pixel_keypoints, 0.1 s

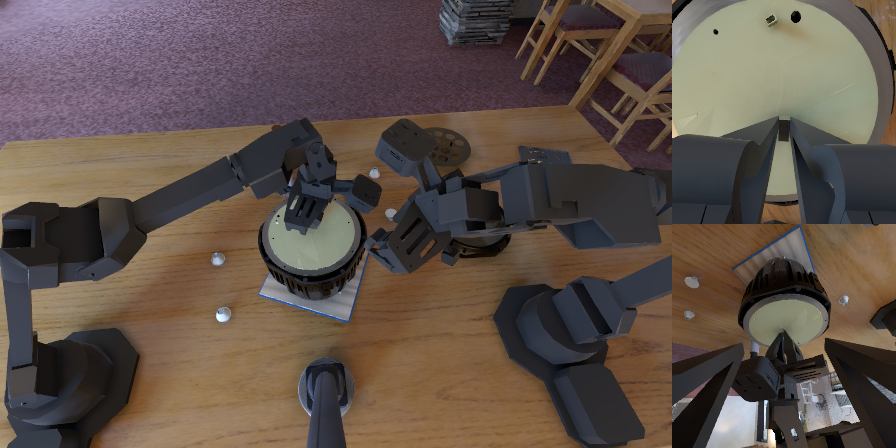R 68 10 436, -46 16 87, -66 59 -46, 66. L -44 -1 592, -2 56 83, 30 -79 54, 8. Head -6 54. Camera 659, 0 -59 -81

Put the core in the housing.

R613486500 L474436500479492497475506502
